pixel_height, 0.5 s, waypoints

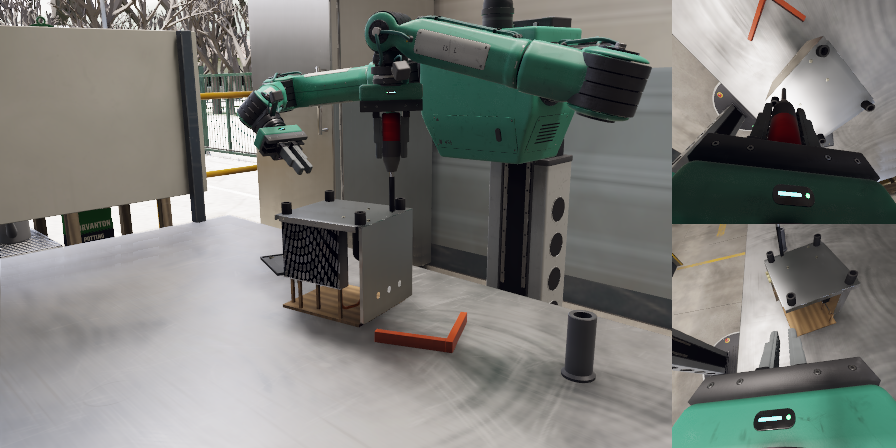R -78 194 1335, 54 58 -61, -75 0 -67, 14. L 99 136 1111, 1 100 0, -100 1 7, 34. Camera 438, -1 24 97, 100 3 0

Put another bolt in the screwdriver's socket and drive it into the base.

R302167243500501500500 L390152298500500501490
